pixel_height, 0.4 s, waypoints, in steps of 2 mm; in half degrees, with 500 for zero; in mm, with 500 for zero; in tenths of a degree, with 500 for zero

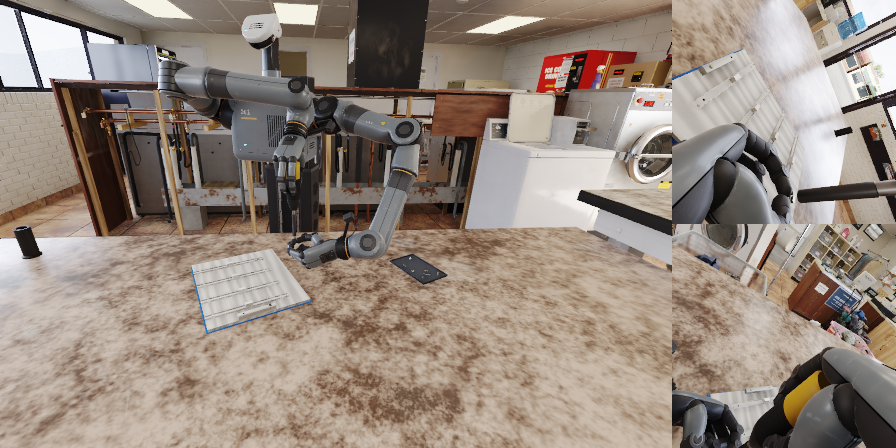R -106 227 797, 1 100 -5, -27 -5 -96, 27, tips 17 27 123, 26 71 124, 6 70 124, -14 42 56. L -110 386 796, -70 -3 71, 64 -46 62, 0, tips 17 -39 107, 24 -51 109, 6 -44 70, -13 -41 62. Base. Camera 1245, 1 38 92, 100 -2 0

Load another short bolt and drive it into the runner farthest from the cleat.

R292184512500500500485t505534486i500484495m499483493r500500500 L293240430500500500500t501499500i500502499m500500501r500500500
